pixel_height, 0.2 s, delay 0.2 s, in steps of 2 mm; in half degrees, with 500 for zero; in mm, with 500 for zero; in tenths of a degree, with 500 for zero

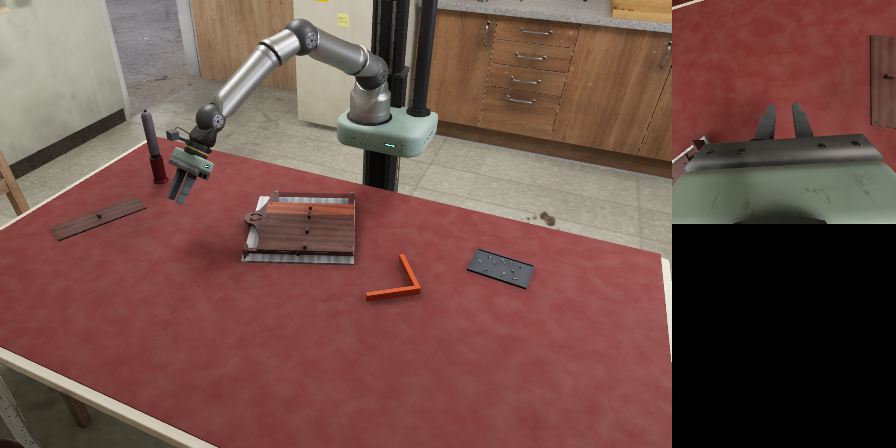R -416 730 1136, -40 75 -52, -79 0 61, 24. Base. Camera 1616, 0 58 81, 100 0 0

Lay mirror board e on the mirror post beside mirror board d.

R175196443500500500500 B500394501
